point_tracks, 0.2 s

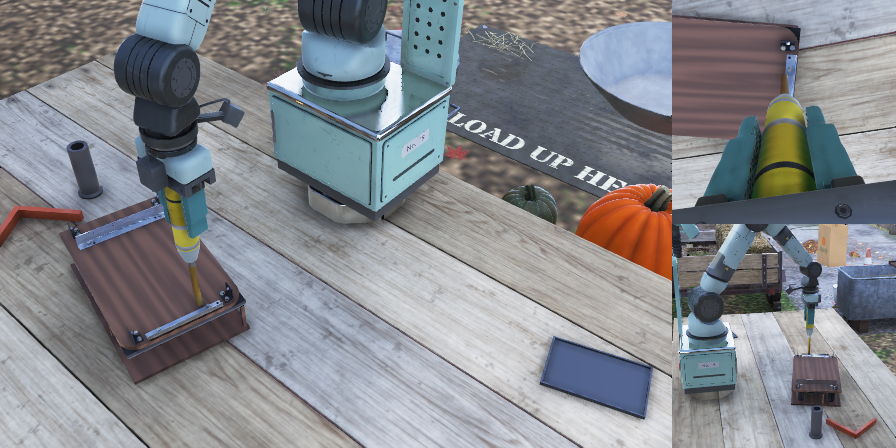R -202 -7 957, 0 75 66, 75 43 -50, 36. Camera 871, -1 -75 -66
0: (170.9, 144.1, 0.878)
1: (171.7, 208.8, 0.971)
2: (198.4, 226.6, 0.943)

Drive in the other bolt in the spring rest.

0: (173.1, 143.8, 0.876)
1: (181.7, 214.1, 0.961)
2: (192.0, 220.9, 0.950)
